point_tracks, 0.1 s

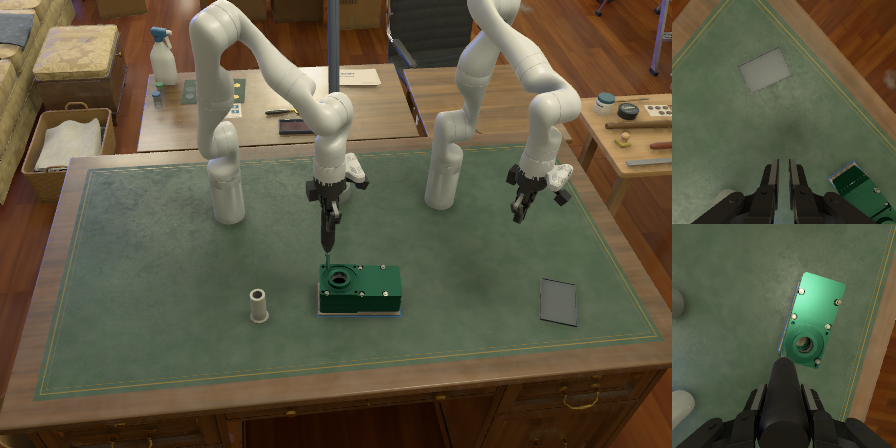R -18 -15 1533, -2 70 71, 29 69 -67, 36. L 455 -27 1533, -3 71 71, -61 55 -57, 10. Camera 1349, 2 -70 -71
0: (328.4, 180.4, 1.447)
1: (324.5, 209.4, 1.551)
2: (330.9, 224.7, 1.514)
10: (531.8, 174.8, 1.448)
11: (517.0, 215.2, 1.524)
12: (522.4, 208.7, 1.541)

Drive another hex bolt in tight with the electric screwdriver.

0: (328.4, 181.6, 1.450)
1: (326.5, 215.3, 1.542)
2: (328.8, 220.8, 1.529)
